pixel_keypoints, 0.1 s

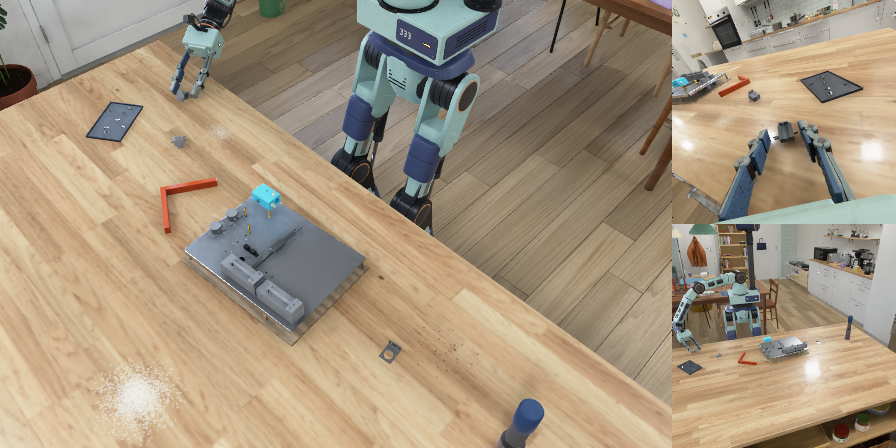R -417 -378 1631, -26 92 -28, -96 -21 20, 51. Base. Camera 1765, 0 -66 -75

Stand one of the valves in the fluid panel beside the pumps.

R364242500362299500339293500 B500500500
